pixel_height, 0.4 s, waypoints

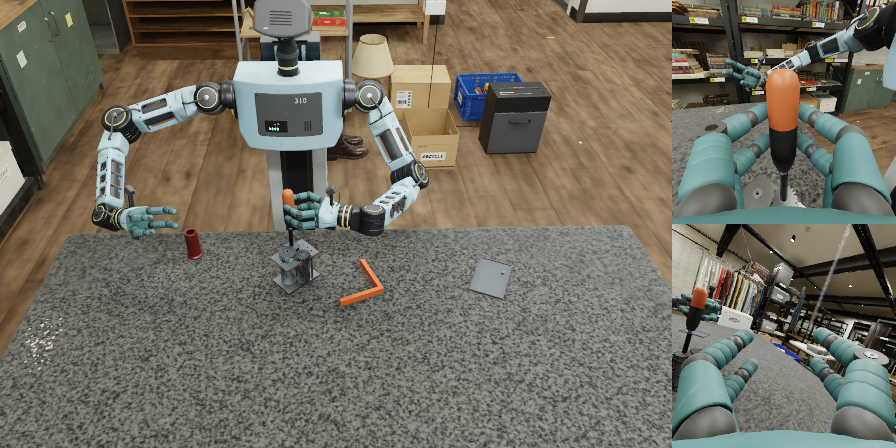R -446 884 1087, 83 -30 -46, -55 -36 -76, 59, tips 19 -38 131, 19 37 131, -19 37 131, -19 -37 130. L -124 904 1167, -97 0 24, 24 1 97, 24, tips 19 19 131, 19 -21 130, -19 -21 130, -19 20 130. Base. Camera 1146, 0 63 77, 100 0 0

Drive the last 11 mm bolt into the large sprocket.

R161221262500500500501t500500500i500500500m500500500r500500500 L290207246500500500485t500476489i500535483m500536481r500464477
